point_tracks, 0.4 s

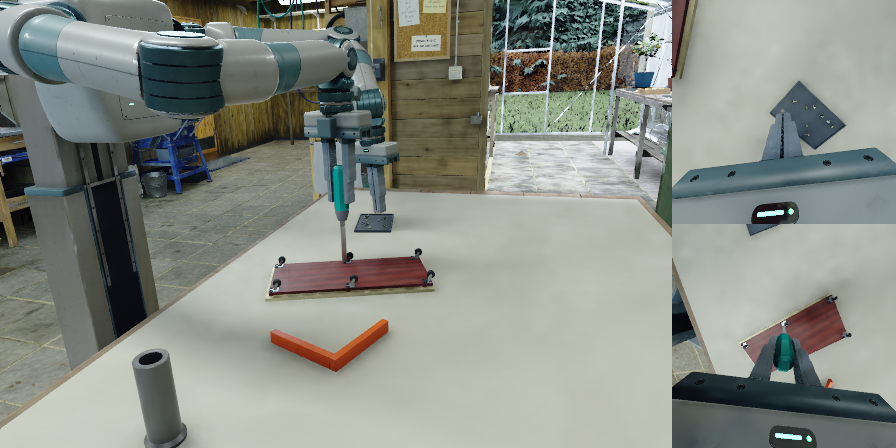R 11 -56 951, 6 95 30, 82 13 -56, 28. L 112 -43 1218, 13 95 29, -64 -14 75, 2. Base. Camera 1156, -5 -95 -30
0: (337.0, 134.8, 0.914)
1: (330.6, 193.9, 0.964)
2: (350.3, 196.3, 0.937)
10: (373.5, 160.3, 1.183)
11: (375.7, 205.9, 1.226)
12: (381.7, 206.8, 1.210)
base: (0.000, 0.000, 0.000)

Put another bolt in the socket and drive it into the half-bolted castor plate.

0: (337.9, 137.6, 0.916)
1: (336.5, 197.1, 0.958)
2: (344.8, 198.2, 0.947)
10: (384.1, 165.6, 1.115)
11: (378.0, 216.3, 1.107)
12: (385.7, 216.0, 1.096)
